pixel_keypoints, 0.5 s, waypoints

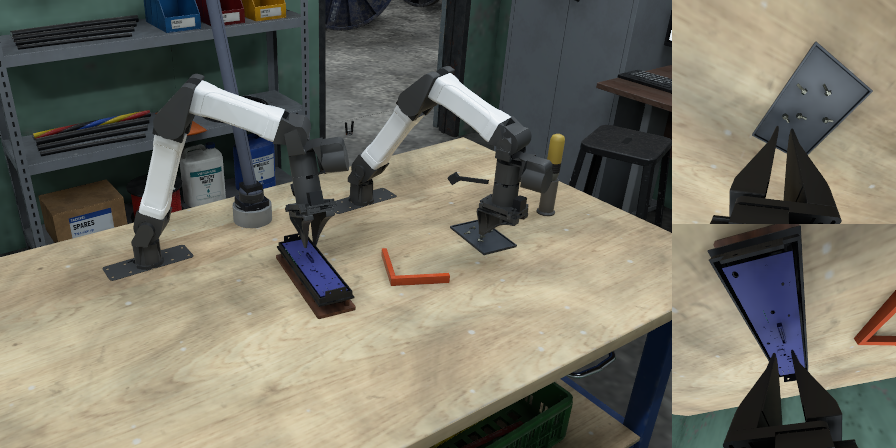R -58 39 1530, 16 98 11, 92 -19 35, 19. L 356 13 1683, -1 88 48, 68 -35 65, 15. Camera 853, 0 -88 -48

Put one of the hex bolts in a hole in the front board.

R464445500465528501480522499 L652453509649516509643523509
